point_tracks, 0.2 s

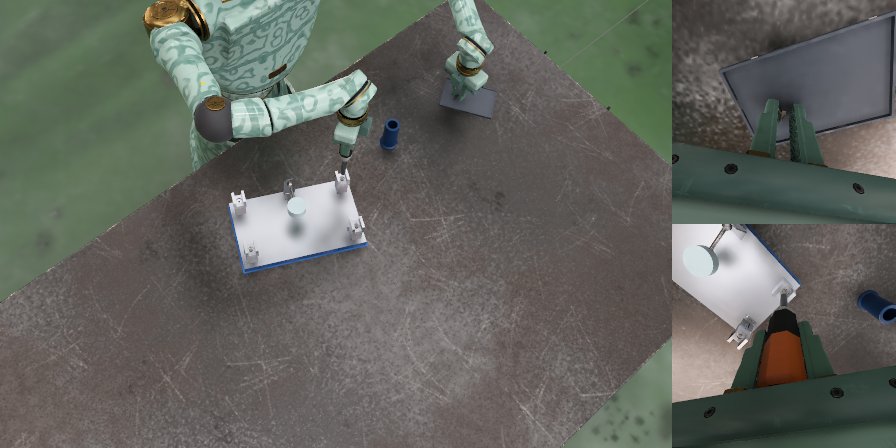R 27 -185 1807, -6 43 90, 28 -86 43, 30. L 338 -360 2153, -6 42 90, 69 67 -27, 13. Base. Camera 1795, 6 -42 -90
0: (350.5, 114.4, 1.699)
1: (343.5, 151.9, 1.796)
2: (349.5, 134.4, 1.818)
10: (466.9, 66.3, 2.044)
11: (462.1, 96.4, 2.148)
12: (453.3, 88.9, 2.157)
base: (0.000, 0.000, 0.000)

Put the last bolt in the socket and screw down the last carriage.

0: (350.4, 114.2, 1.698)
1: (345.3, 146.5, 1.802)
2: (347.8, 139.3, 1.810)
10: (465.4, 65.5, 2.034)
11: (460.7, 95.8, 2.138)
12: (451.8, 88.2, 2.147)
